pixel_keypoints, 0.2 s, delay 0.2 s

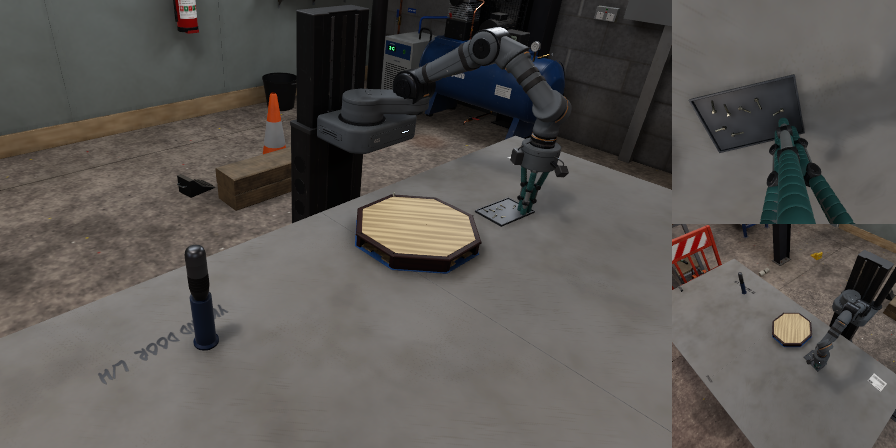R 539 -44 1458, -4 85 52, 42 -46 78, 8. Base. Camera 715, 4 -85 -52

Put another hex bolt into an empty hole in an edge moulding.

R697418498686479495687471500
